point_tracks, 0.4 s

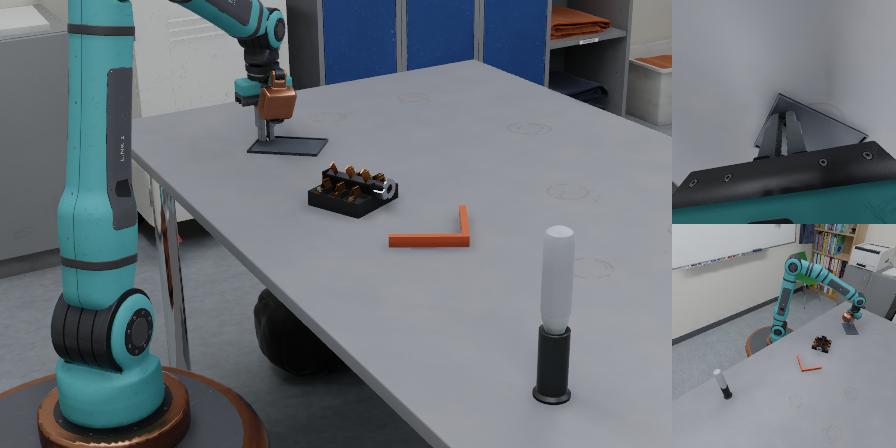R -146 -187 2325, 3 92 39, 90 -19 38, 8. Base. Camera 764, -3 -92 -40
0: (262.0, 77.1, 2.278)
1: (258.7, 134.1, 2.320)
2: (271.3, 132.0, 2.331)
base: (0.000, 0.000, 0.000)

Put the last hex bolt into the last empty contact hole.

0: (262.0, 77.4, 2.277)
1: (261.2, 135.0, 2.315)
2: (268.8, 131.5, 2.335)
